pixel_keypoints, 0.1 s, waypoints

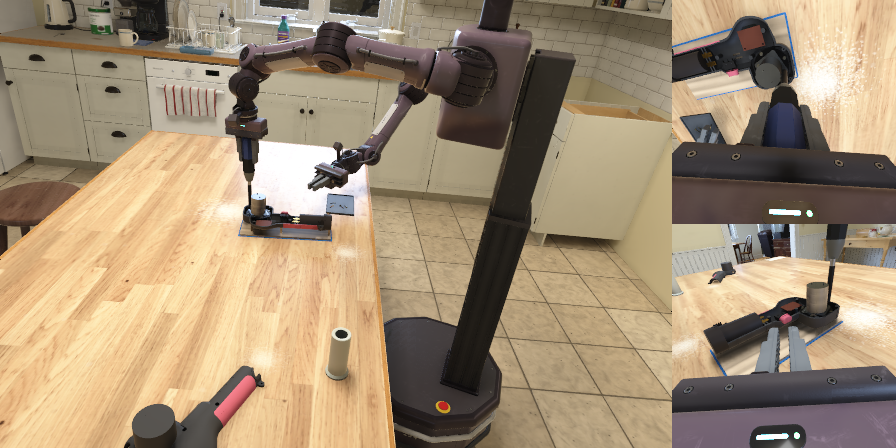R -74 -123 1514, -59 46 -66, -80 -35 48, 10. L -257 -195 1370, -4 85 53, -96 -18 22, 32. Base. Camera 725, 9 -87 -48

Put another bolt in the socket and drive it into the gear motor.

R498421500481446498472439501 L410340499409398497415400502 B500500500
